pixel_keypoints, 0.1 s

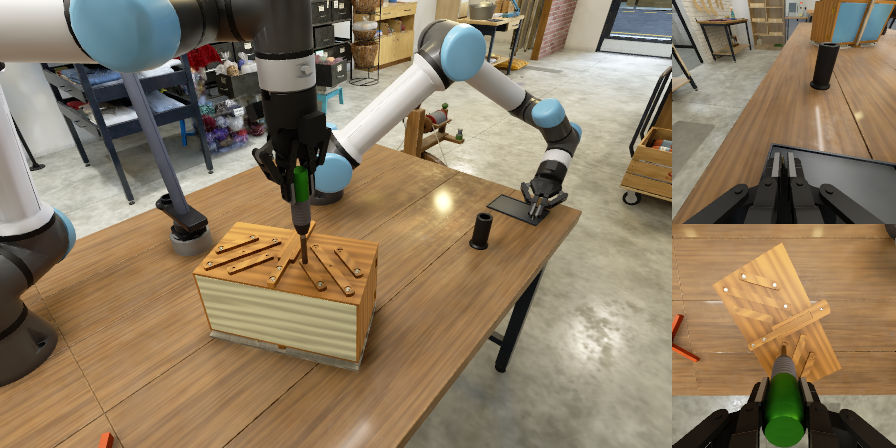R -59 -62 592, 3 82 57, 70 -42 58, 31. L 568 -41 1080, -48 83 -27, -81 -32 49, 6. Camera 619, -3 -82 -57

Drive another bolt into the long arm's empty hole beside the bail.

R454329504452449508471435499 L712423494695472493701475497
